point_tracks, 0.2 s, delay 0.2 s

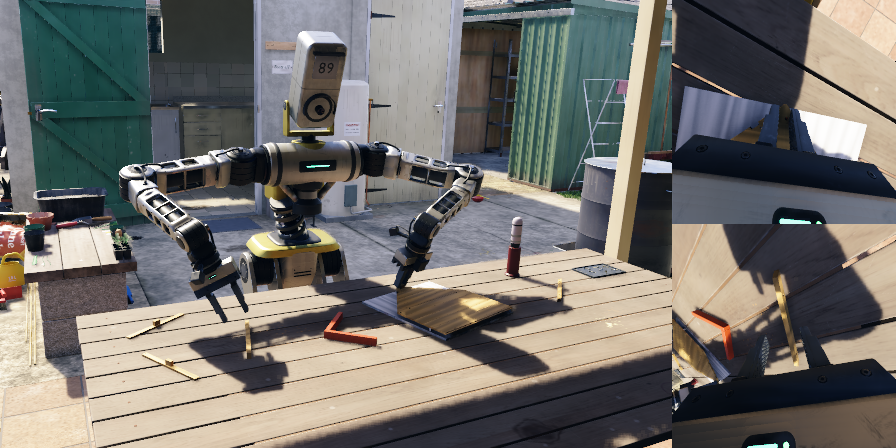R -242 209 1489, 42 87 24, -90 44 -3, 45. L 191 171 1847, -29 80 52, 76 -14 64, 15. Base. Camera 666, 3 -97 -25
0: (209.3, 267.8, 1.460)
1: (245.4, 305.0, 1.490)
2: (220.9, 317.1, 1.488)
10: (414.5, 249.5, 1.785)
11: (404.0, 280.0, 1.859)
12: (395.7, 282.4, 1.836)
base: (0.000, 0.000, 0.000)

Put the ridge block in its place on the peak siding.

0: (209.4, 267.8, 1.460)
1: (245.5, 305.0, 1.490)
2: (221.0, 317.1, 1.488)
10: (414.6, 249.7, 1.786)
11: (405.6, 279.8, 1.864)
12: (394.4, 283.0, 1.833)
